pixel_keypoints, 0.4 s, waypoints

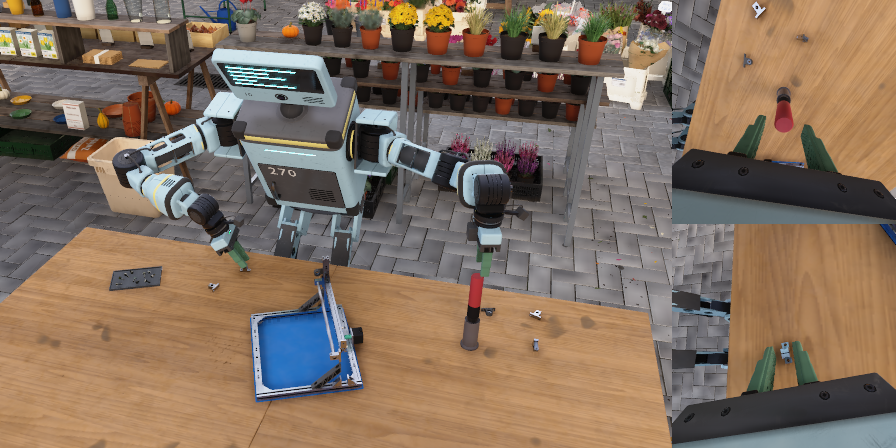R -282 112 2010, 51 75 43, -9 54 -84, 25. L 357 98 1599, 2 85 52, -2 52 -85, 50. Base. Camera 1190, -2 -85 -53

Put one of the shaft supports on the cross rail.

R386518505 L650496500647571500642547500
